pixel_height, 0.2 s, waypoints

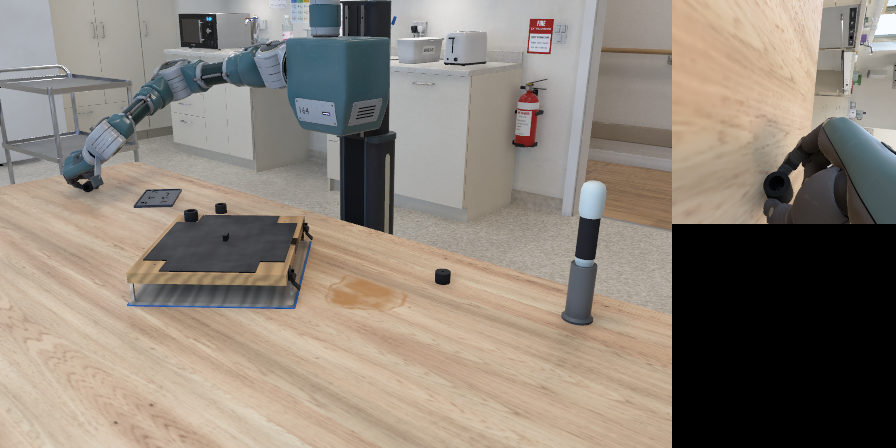R -676 454 1662, -4 71 71, -100 0 -5, 12, tips 15 28 124, 15 66 125, 7 45 63, -10 42 56, -22 41 51. Base. Camera 472, 0 32 95, 100 1 0

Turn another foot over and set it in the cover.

R087185018500500500488t501510498i501491498m500500500r500502499l500500500 B500500500
